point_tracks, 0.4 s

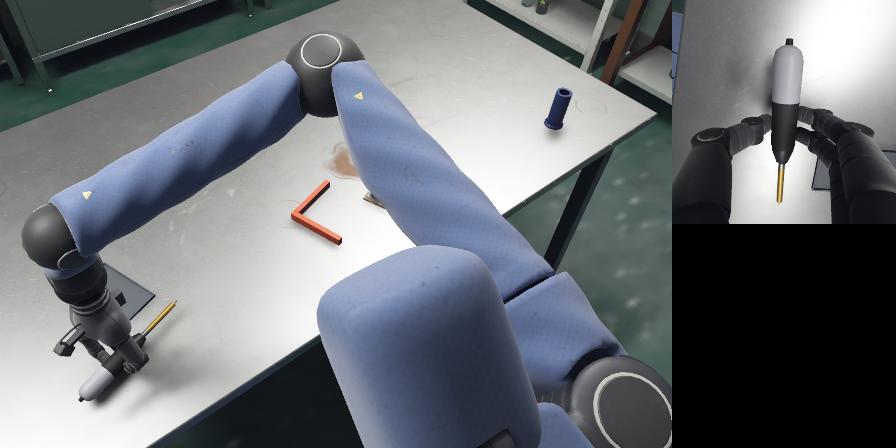R -389 241 1066, -1 67 74, -84 -41 35, 25, tips 0 -24 176, 15 23 177, -15 23 177. Base. Camera 997, 0 -65 -76
0: (100.8, 320.5, 0.977)
1: (128.4, 362.9, 1.059)
2: (110.8, 350.8, 1.074)
3: (0.000, -0.024, 0.176)
4: (0.015, 0.023, 0.177)
5: (-0.015, 0.023, 0.177)
base: (0.000, 0.000, 0.000)

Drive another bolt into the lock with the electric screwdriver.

0: (101.5, 320.9, 0.980)
1: (126.6, 361.1, 1.064)
2: (114.8, 353.1, 1.075)
3: (0.000, 0.005, 0.163)
4: (0.015, 0.002, 0.169)
5: (-0.015, 0.000, 0.168)
